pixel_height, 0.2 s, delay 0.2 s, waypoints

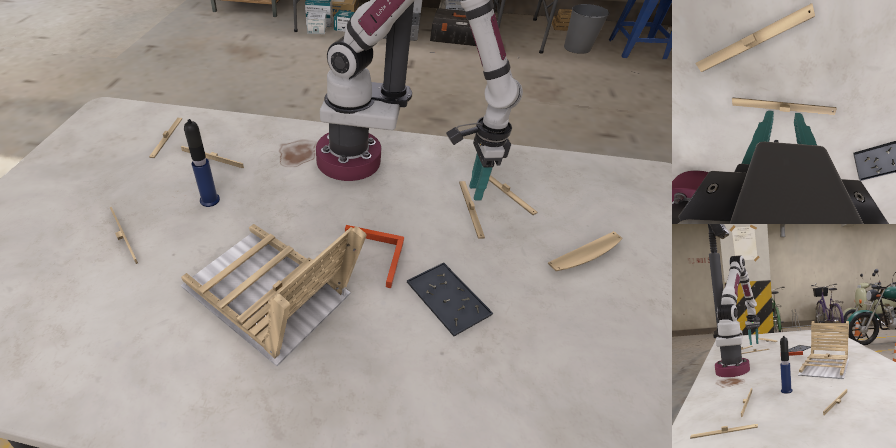R 316 705 823, -1 100 0, 4 1 -100, 30. Camera 765, 0 70 71, 100 1 0

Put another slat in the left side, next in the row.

R475190055500501500500
